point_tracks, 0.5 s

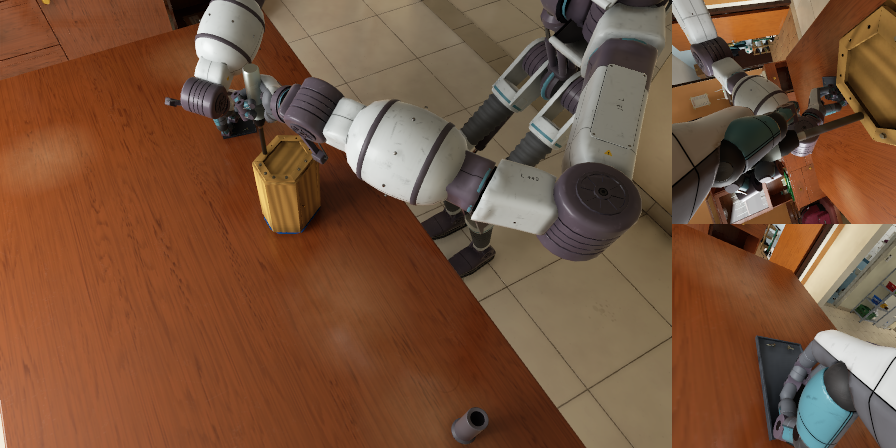R -294 -271 1385, 0 54 84, 27 -81 52, 0, tips 24 49 133, 28 66 135, 9 55 82. L -221 -219 972, -91 21 35, -6 78 -62, 0, tips 84 -117 98, 31 -42 86, 7 -39 72. Base. Camera 1008, 1 -55 -83
0: (222.9, 95.2, 1.284)
1: (229.9, 129.9, 1.380)
2: (232.5, 124.9, 1.390)
3: (0.024, 0.049, 0.133)
4: (0.028, 0.066, 0.135)
5: (0.009, 0.055, 0.082)
10: (276.6, 94.8, 0.930)
11: (223.2, 116.2, 0.966)
12: (225.2, 109.8, 0.978)
13: (0.084, -0.117, 0.098)
14: (0.031, -0.042, 0.086)
15: (0.007, -0.039, 0.072)
base: (0.000, 0.000, 0.000)

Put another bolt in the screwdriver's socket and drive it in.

0: (223.0, 95.7, 1.288)
1: (230.0, 130.3, 1.384)
2: (232.7, 125.3, 1.394)
3: (0.025, 0.052, 0.131)
4: (0.028, 0.064, 0.134)
5: (0.009, 0.055, 0.083)
10: (276.9, 96.9, 0.934)
11: (223.7, 118.0, 0.971)
12: (225.7, 111.6, 0.983)
13: (0.083, -0.118, 0.098)
14: (0.032, -0.043, 0.080)
15: (0.007, -0.045, 0.070)
